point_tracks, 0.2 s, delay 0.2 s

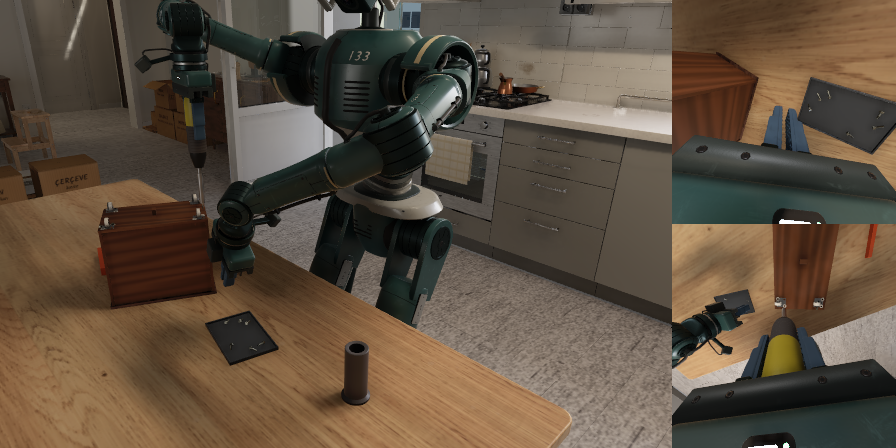R -285 -188 1016, -1 93 37, -53 -32 78, 37. L -217 107 1004, -25 68 69, 43 71 -56, 7. Base. Camera 577, 1 -93 -38
0: (189.1, 69.0, 0.972)
1: (199.4, 133.2, 0.994)
2: (190.5, 128.2, 1.039)
10: (233.1, 236.7, 0.921)
11: (228.8, 281.7, 0.996)
12: (224.6, 271.3, 1.011)
base: (0.000, 0.000, 0.000)

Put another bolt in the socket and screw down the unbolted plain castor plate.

0: (189.4, 68.2, 0.971)
1: (196.8, 130.7, 1.008)
2: (193.6, 128.9, 1.024)
10: (239.6, 244.4, 0.961)
11: (246.2, 297.1, 1.013)
12: (234.9, 292.1, 1.025)
